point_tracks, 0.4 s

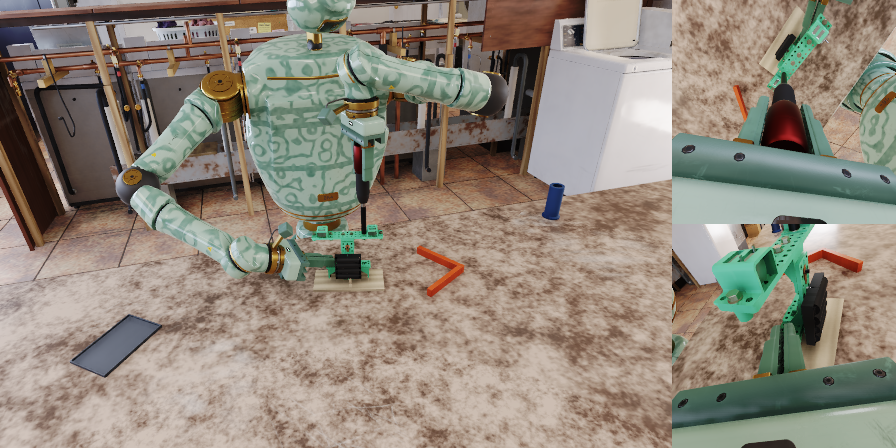R -18 87 1033, 89 7 46, 38 44 -81, 3. L 56 -111 923, 5 88 48, -38 -43 82, 36. Base. Camera 1392, -5 -87 -49
0: (279.3, 257.9, 0.978)
1: (325.5, 257.2, 1.042)
2: (329.0, 262.1, 1.024)
10: (360.7, 113.7, 0.866)
11: (356.1, 166.0, 0.946)
12: (367.6, 174.7, 0.900)
base: (0.000, 0.000, 0.000)

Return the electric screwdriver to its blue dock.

0: (279.4, 258.9, 0.980)
1: (325.1, 258.2, 1.046)
2: (329.2, 263.9, 1.024)
10: (360.8, 111.0, 0.863)
11: (359.7, 166.4, 0.929)
12: (363.8, 169.5, 0.913)
